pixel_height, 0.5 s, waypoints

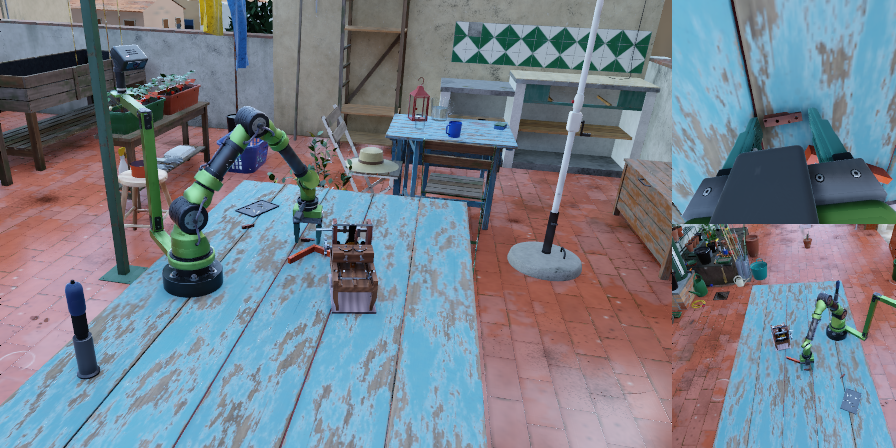R -66 795 1680, 1 100 8, 99 0 -10, 62. Camera 811, 2 40 92, 100 -4 0

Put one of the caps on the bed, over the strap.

R307238015500497500460
